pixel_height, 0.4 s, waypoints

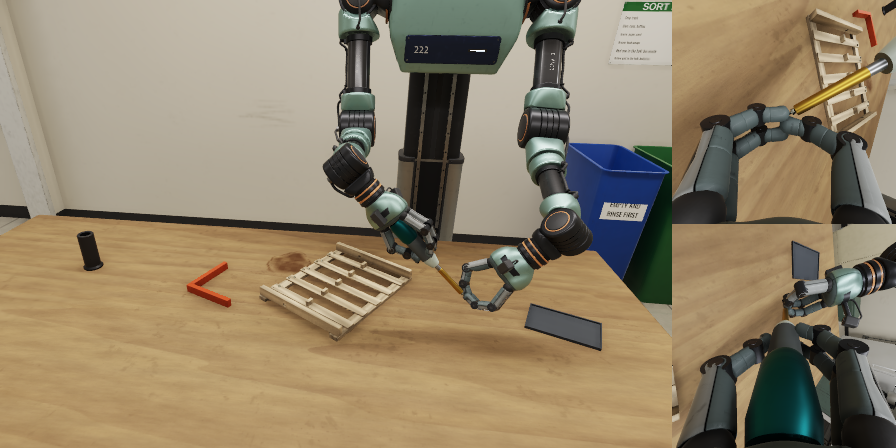R 181 426 770, 68 70 -21, 62 -70 -35, 21, tips 0 -20 145, 12 20 146, -12 17 146. L 277 523 747, -70 71 9, -45 -53 72, 0, tips 0 5 129, 12 -3 130, -12 -2 130. Base. Camera 605, 0 43 90, 100 -1 0

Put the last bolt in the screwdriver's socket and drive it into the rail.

R421250179500500500485t500522491i500480492m500485494 L463295084t500495496i500505497m500503498 B500500500
